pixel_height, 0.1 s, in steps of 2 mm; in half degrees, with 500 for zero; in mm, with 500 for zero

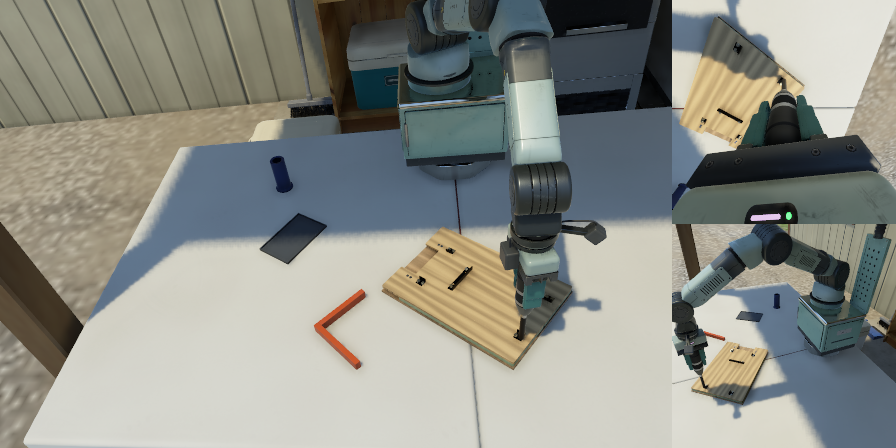R 203 734 587, 0 100 0, 7 0 -100, 36. Camera 1654, -11 67 74, 99 16 0

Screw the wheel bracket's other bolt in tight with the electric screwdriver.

R527290460500500500464
